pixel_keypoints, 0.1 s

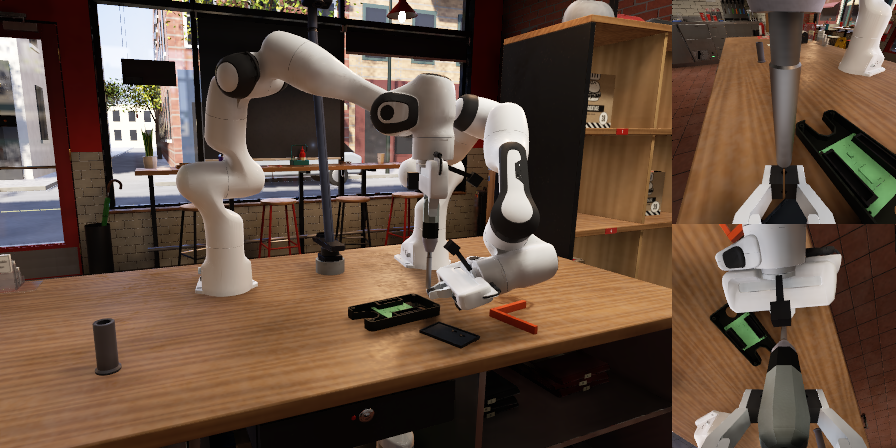R 209 -33 1001, 0 98 18, -5 18 -98, 33. L 223 158 1036, -96 27 2, -3 -18 98, 2. Camera 451, 0 -98 -18

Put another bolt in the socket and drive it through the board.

R594395500592475485593477518 L646580500594599497597602503
